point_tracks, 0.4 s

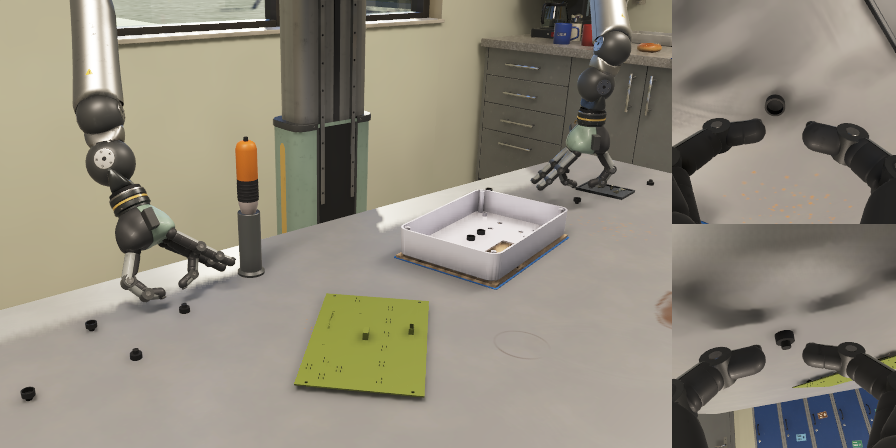R -256 109 1095, 45 89 -6, 75 -34 57, 24, tips 0 -22 129, 23 103 129, 0 20 130, -23 100 131. L 560 -83 1574, 0 94 35, 100 0 -1, 24, tips 0 22 129, 23 -102 129, 0 -20 131, -23 -101 131. Base. Camera 514, 1 -94 -35
0: (140.5, 224.5, 1.103)
1: (160.9, 297.5, 1.083)
2: (185.4, 286.5, 1.108)
3: (0.000, -0.022, 0.129)
4: (0.023, 0.103, 0.129)
5: (0.000, 0.020, 0.130)
6: (-0.023, 0.100, 0.131)
10: (588.0, 134.8, 1.532)
11: (590.8, 186.6, 1.574)
12: (571.5, 186.5, 1.574)
13: (0.000, 0.022, 0.129)
14: (0.023, -0.102, 0.129)
15: (0.000, -0.020, 0.131)
16: (-0.023, -0.101, 0.131)
base: (0.000, 0.000, 0.000)

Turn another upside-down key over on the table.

0: (148.8, 217.0, 1.074)
1: (159.8, 294.8, 1.075)
2: (184.7, 285.1, 1.100)
3: (0.000, -0.021, 0.129)
4: (0.023, 0.102, 0.129)
6: (-0.023, 0.103, 0.128)
10: (588.0, 134.8, 1.531)
11: (590.8, 186.6, 1.574)
12: (571.5, 186.5, 1.574)
14: (0.023, -0.102, 0.130)
15: (0.000, -0.020, 0.130)
16: (-0.023, -0.103, 0.129)
